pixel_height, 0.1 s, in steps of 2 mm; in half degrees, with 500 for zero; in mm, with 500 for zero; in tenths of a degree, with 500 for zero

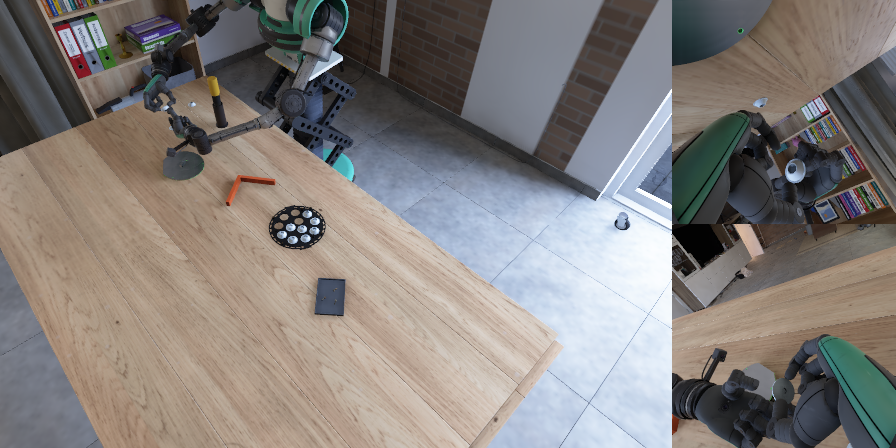R -597 885 1312, 58 51 -64, -77 8 -64, 14, tips 17 26 107, 17 67 107, 6 44 65, -10 42 58, -22 41 52. L -588 892 1303, -58 -50 64, 27 -86 -43, 26, tips 16 -19 107, 16 -75 108, 6 -43 74, -10 -40 66, -21 -39 59. Base. Camera 1774, 1 75 66, 100 -1 0

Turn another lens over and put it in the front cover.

R165109445500500500486t500504498i501496499m500500500r500500500l501500500 L165109445501503504499t500499500i500501500m500500499r500500500l500500500
